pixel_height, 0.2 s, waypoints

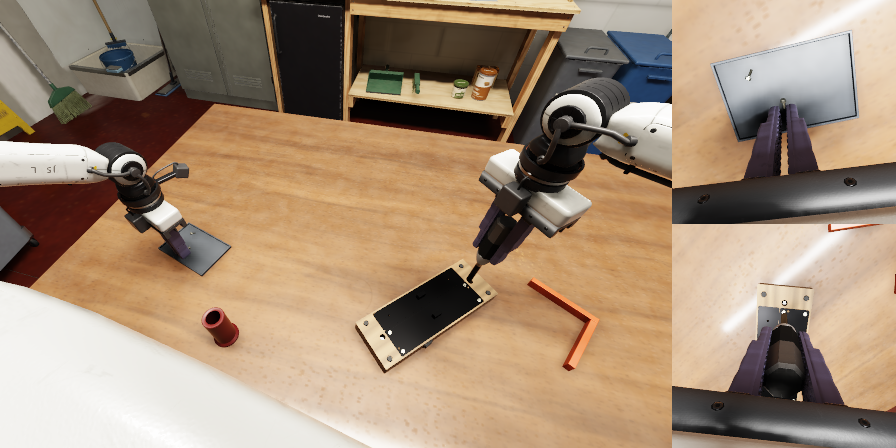R 272 431 304, 0 100 0, 46 0 -89, 30. L -367 581 404, 0 100 1, 82 0 -57, 7. Base. Head 23 50. Camera 596, 0 77 64, 100 0 0

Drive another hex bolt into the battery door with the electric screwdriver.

R489247166500500500490 L181250014500500500493 B500500500 E500500
